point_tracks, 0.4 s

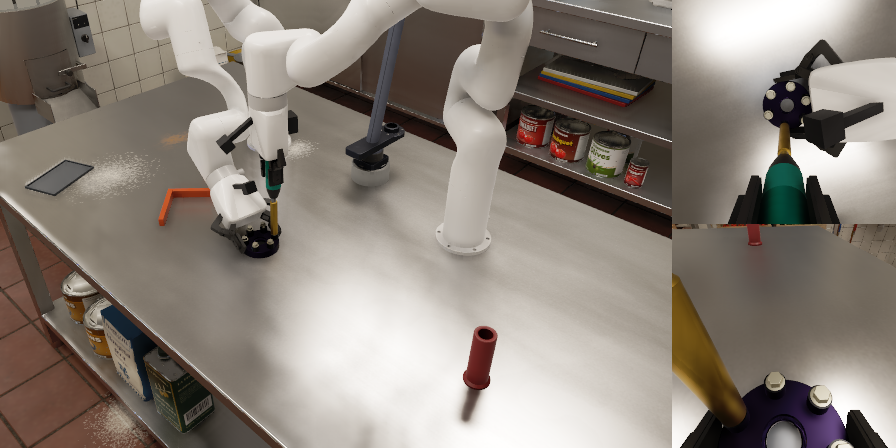R -172 31 1382, 53 81 -25, -79 36 -50, 84. L -133 -112 1286, -1 81 59, -45 -53 72, 32. Camera 861, 0 -81 -59
0: (231.6, 193.8, 1.412)
1: (277.1, 228.4, 1.408)
2: (237.6, 245.6, 1.356)
10: (267.8, 116.3, 1.215)
11: (266.1, 163.0, 1.305)
12: (275.7, 174.8, 1.267)

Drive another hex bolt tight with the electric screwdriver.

0: (231.9, 194.4, 1.413)
1: (276.5, 229.5, 1.409)
2: (238.6, 246.1, 1.359)
10: (266.7, 108.3, 1.206)
11: (268.4, 159.4, 1.284)
12: (272.1, 163.8, 1.269)
